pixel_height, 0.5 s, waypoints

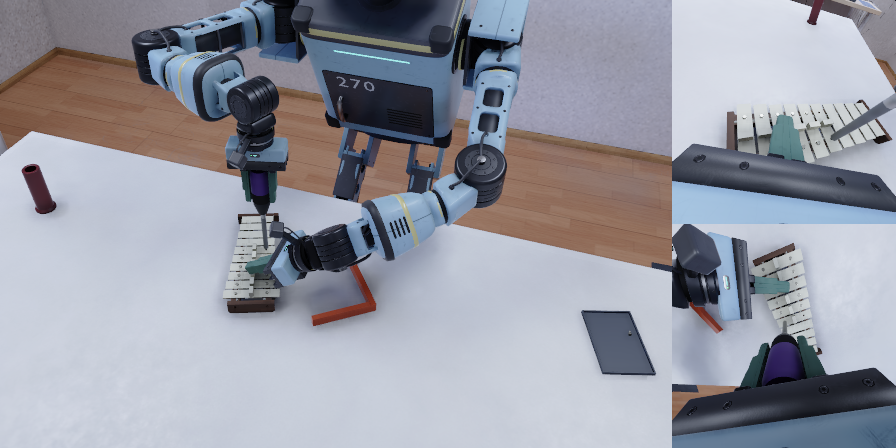R -149 782 964, -1 100 -6, -100 0 7, 37. L -168 908 887, -80 53 27, 32 0 95, 0. Base. Camera 965, 0 67 75, 100 0 0

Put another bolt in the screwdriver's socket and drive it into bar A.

R260196179500500500464 L253268050500500499500
